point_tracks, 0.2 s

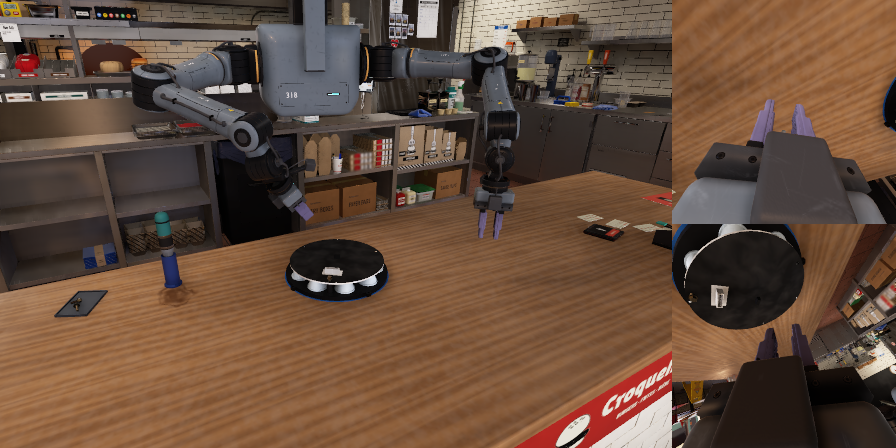R -85 -35 1099, 39 50 77, -50 -59 63, 23. L 419 25 1113, -2 95 32, -97 -9 22, 28. Base. Camera 597, 0 -92 -38
0: (281.7, 185.0, 1.006)
1: (307.2, 214.8, 1.085)
2: (300.0, 205.6, 1.113)
10: (493.5, 189.8, 1.075)
11: (478.1, 231.4, 1.119)
12: (496.5, 233.1, 1.108)
base: (0.000, 0.000, 0.000)

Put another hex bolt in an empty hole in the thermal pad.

0: (269.7, 183.8, 0.969)
1: (299.2, 211.8, 1.050)
2: (293.4, 200.8, 1.076)
